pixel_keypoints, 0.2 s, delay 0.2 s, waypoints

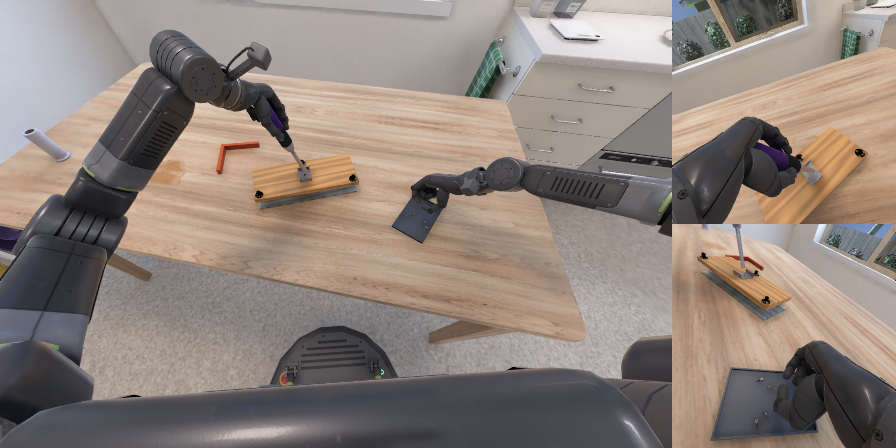R 240 -51 650, -28 63 72, -54 -73 43, 2, tips 17 35 106, 18 59 107, 6 43 74, -10 40 66, -22 39 60. L -129 -222 534, 34 49 80, -4 86 -51, 21, tips 15 -28 123, 23 -62 124, 6 -67 124, -11 -43 57, -22 -42 51. Base. Head -3 53. Camera 557, 0 -53 -85

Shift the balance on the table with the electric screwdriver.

R608423500583475503580470497t500500500i500500500m500500500r500500498l500500499 L412281497443364505445352491t497479493i500504499m500512495r500500499l500500500 B500500500
